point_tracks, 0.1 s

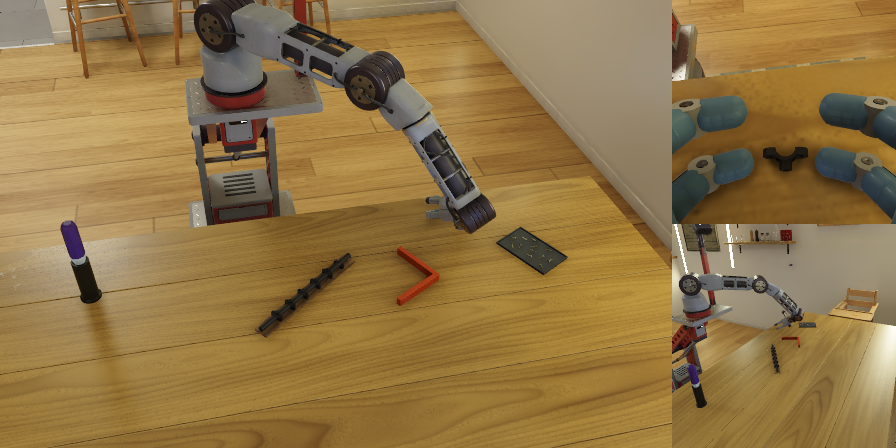R 299 -51 1782, -8 -10 99, 100 -6 7, 39, tips 18 -28 131, 18 28 131, -18 27 130, -18 -27 131. Base. Camera 1125, 1 -76 -64
0: (458.1, 207.4, 1.663)
1: (435.5, 204.5, 1.780)
2: (457.3, 203.3, 1.784)
3: (0.018, -0.028, 0.131)
4: (0.018, 0.028, 0.131)
5: (-0.018, 0.027, 0.130)
6: (-0.018, -0.027, 0.131)
base: (0.000, 0.000, 0.000)

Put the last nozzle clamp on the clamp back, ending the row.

0: (458.1, 207.7, 1.663)
1: (436.9, 204.4, 1.780)
2: (455.8, 203.3, 1.784)
3: (0.018, -0.023, 0.131)
4: (0.018, 0.023, 0.130)
5: (-0.018, 0.022, 0.130)
6: (-0.018, -0.022, 0.131)
